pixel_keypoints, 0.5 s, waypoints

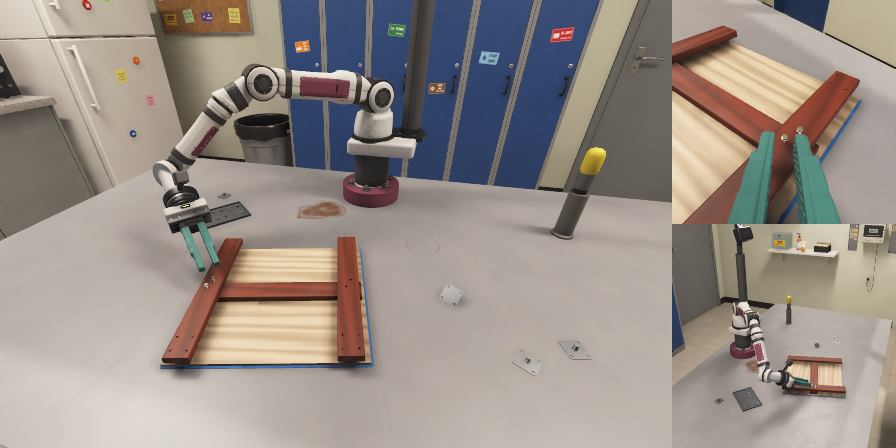R -248 74 603, 50 78 -39, -84 32 -44, 16. Camera 434, -2 -85 -52

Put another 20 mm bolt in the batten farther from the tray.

R351483505381546507359559503
